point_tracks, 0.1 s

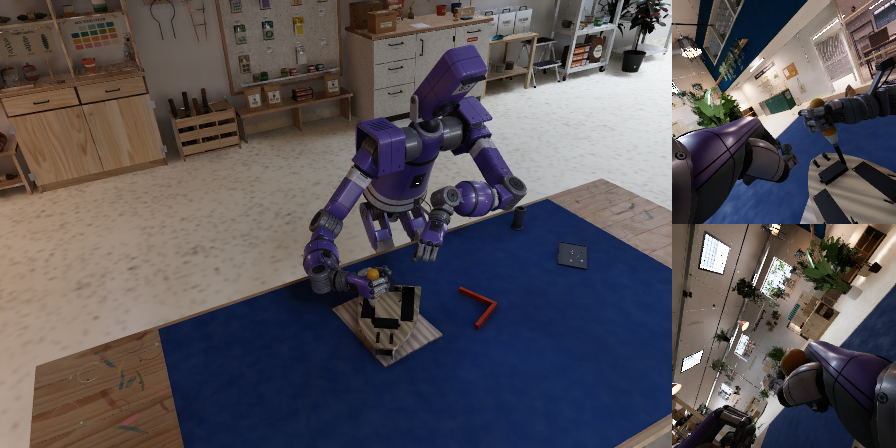R 163 143 1361, 95 -28 12, 24 44 -87, 0, tips 36 63 103, 20 35 71, 5 34 70, -9 31 66. L 250 121 1415, -21 95 23, 27 -17 95, 0, tips 35 -65 102, 21 -42 64, 5 -40 64, -10 -38 58. Base. Camera 1104, -5 -84 -54
0: (352.2, 285.8, 1.346)
1: (391.0, 271.5, 1.370)
2: (393.4, 275.2, 1.352)
3: (0.036, 0.063, 0.103)
4: (0.020, 0.035, 0.071)
5: (0.005, 0.034, 0.070)
6: (-0.009, 0.031, 0.066)
10: (430.1, 225.4, 1.387)
11: (420.0, 263.0, 1.424)
12: (419.2, 264.7, 1.405)
13: (0.035, -0.065, 0.102)
14: (0.021, -0.042, 0.064)
15: (0.005, -0.040, 0.064)
16: (-0.010, -0.038, 0.058)
base: (0.000, 0.000, 0.000)

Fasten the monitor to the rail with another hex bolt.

0: (352.1, 285.7, 1.346)
1: (390.9, 271.5, 1.370)
2: (393.4, 275.2, 1.353)
3: (0.034, 0.066, 0.101)
4: (0.021, 0.044, 0.057)
5: (0.006, 0.044, 0.059)
6: (-0.009, 0.040, 0.053)
14: (0.021, -0.042, 0.065)
16: (-0.010, -0.038, 0.059)
